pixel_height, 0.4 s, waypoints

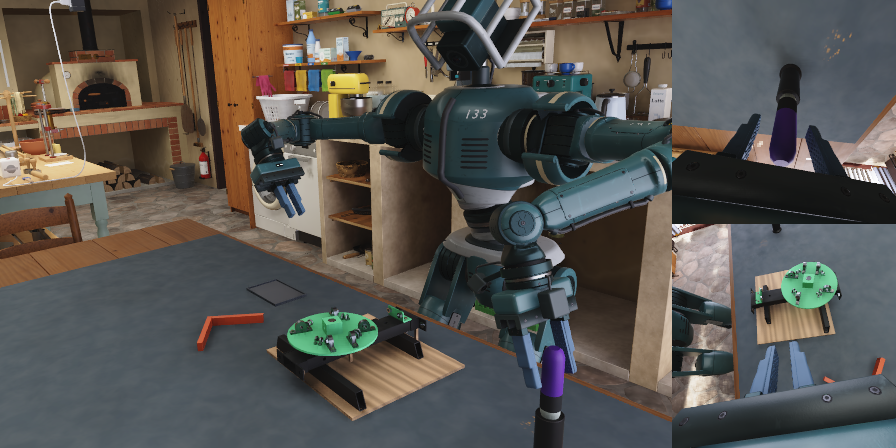R -107 317 1228, 41 77 -49, -77 0 -63, 17. L 276 425 694, 17 93 -31, 87 0 50, 60. Base. Camera 584, -1 28 96, 100 5 0

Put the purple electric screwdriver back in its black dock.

R294209266 L540327217500500500500 B500500500
